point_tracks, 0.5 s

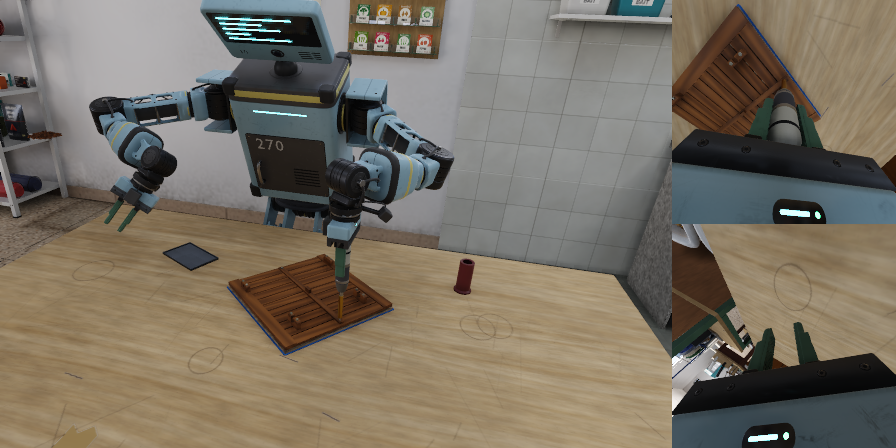R -605 -1 1182, -58 81 0, 78 55 30, 28. L 14 96 966, -4 92 40, -27 37 -89, 31. Base. Camera 646, 4 -91 -41
0: (139.7, 186.9, 1.182)
1: (106.1, 217.7, 1.175)
2: (122.3, 227.3, 1.189)
10: (344.2, 216.5, 0.918)
11: (338.4, 271.3, 0.943)
12: (344.3, 260.9, 0.988)
base: (0.000, 0.000, 0.000)

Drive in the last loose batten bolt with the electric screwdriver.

0: (139.7, 187.0, 1.182)
1: (106.1, 217.8, 1.175)
2: (122.4, 227.5, 1.189)
10: (344.1, 220.2, 0.921)
11: (340.2, 271.3, 0.960)
12: (342.5, 267.1, 0.978)
